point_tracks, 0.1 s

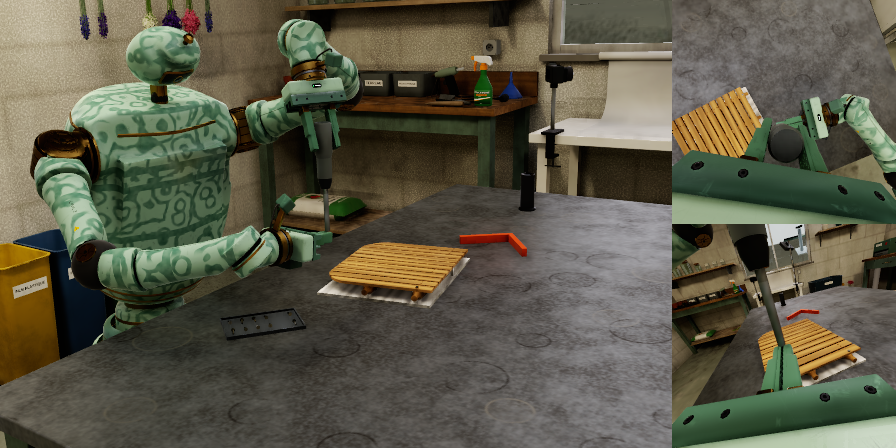R -23 26 1467, 64 -11 76, 76 14 -63, 1. L -22 -152 1420, 22 97 -14, -91 15 -39, 34. Base. Camera 1314, -4 -96 -26
0: (280.4, 244.3, 1.376)
1: (319.3, 235.6, 1.474)
2: (327.5, 237.3, 1.460)
10: (310.2, 82.7, 1.437)
11: (310.5, 144.0, 1.410)
12: (336.6, 140.9, 1.431)
base: (0.000, 0.000, 0.000)

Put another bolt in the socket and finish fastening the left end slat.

0: (280.5, 244.9, 1.377)
1: (319.5, 235.5, 1.474)
2: (327.3, 237.1, 1.461)
10: (310.4, 84.5, 1.437)
11: (312.9, 145.5, 1.413)
12: (334.2, 143.1, 1.430)
